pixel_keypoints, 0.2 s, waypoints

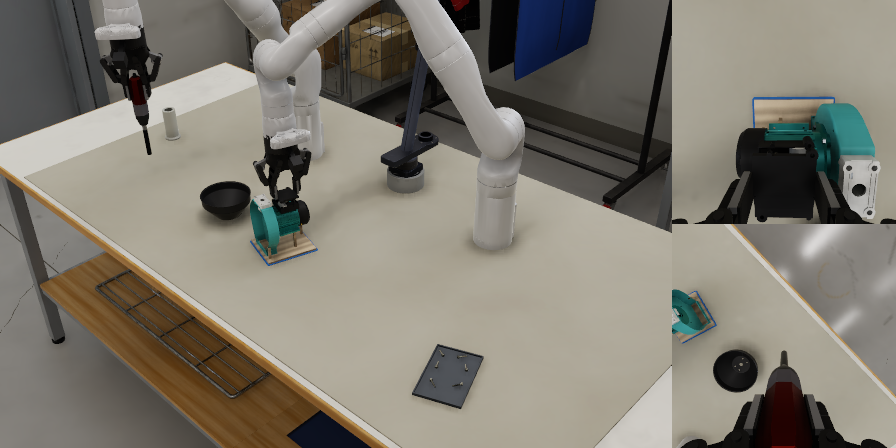R -438 -298 1764, 4 84 55, -100 3 3, 30. L -118 -86 1855, 5 84 54, -90 27 -35, 46. Camera 1095, -4 -84 -54

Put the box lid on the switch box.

R292218500311297500293297500 L444376501437450502459440500
